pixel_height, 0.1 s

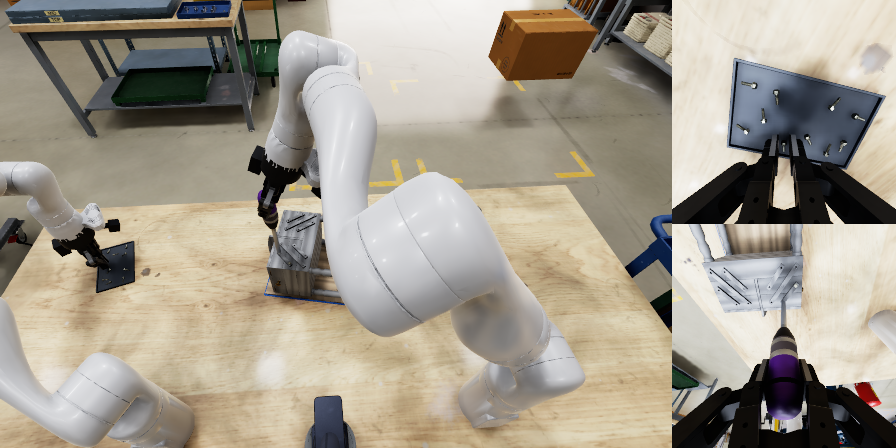R -136 500 466, -36 93 7, -19 0 -98, 33. L -654 793 518, 0 100 0, 57 0 -82, 12. Camera 821, 0 77 63, 100 0 0

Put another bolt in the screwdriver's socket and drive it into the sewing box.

R268201320500500500489 L100260027500500500494
